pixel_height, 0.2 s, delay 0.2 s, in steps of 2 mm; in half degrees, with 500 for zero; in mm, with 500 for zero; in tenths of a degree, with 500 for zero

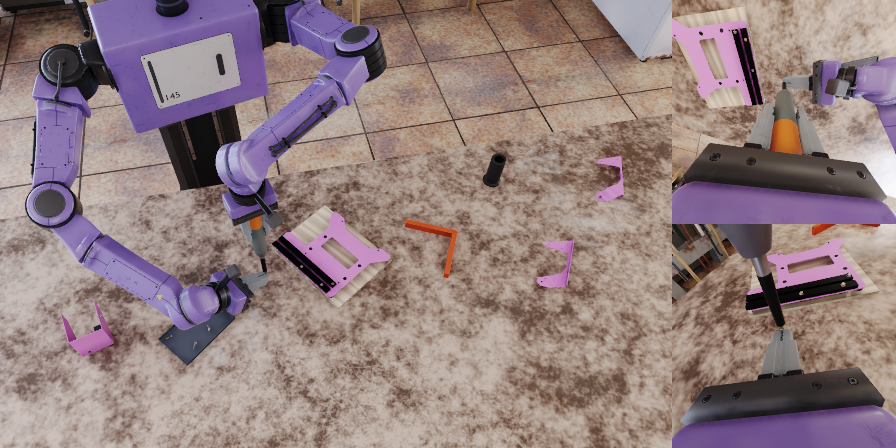R -178 1140 638, 61 51 61, 70 1 -71, 2. L -169 951 649, 0 100 -1, -88 0 -47, 30. Base. Camera 1932, 0 82 57, 100 0 0

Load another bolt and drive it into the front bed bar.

R261278396500499499498 L255229491500500500490 B500500500
